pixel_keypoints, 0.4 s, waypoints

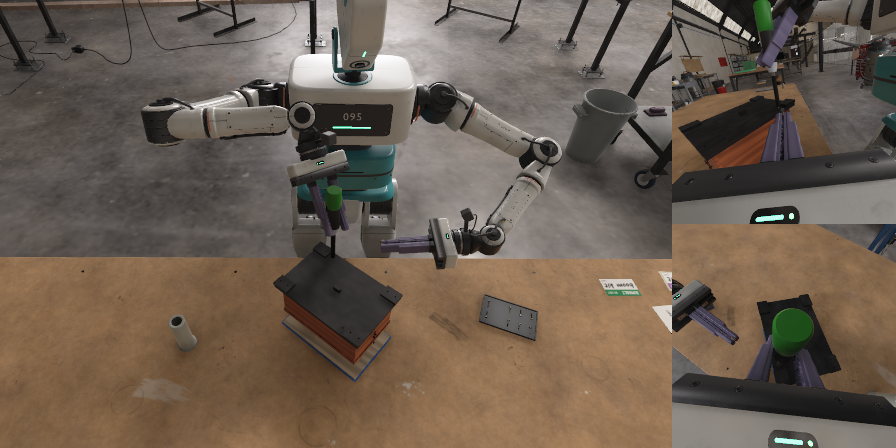R 1 9 959, 29 95 15, -88 32 -34, 30. L 124 56 1051, -100 6 5, -1 -72 69, 2. Base. Camera 1767, 2 -69 -72

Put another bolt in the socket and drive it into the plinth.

R484432503504505499496510509 L596527500548529498548536503 B500500500
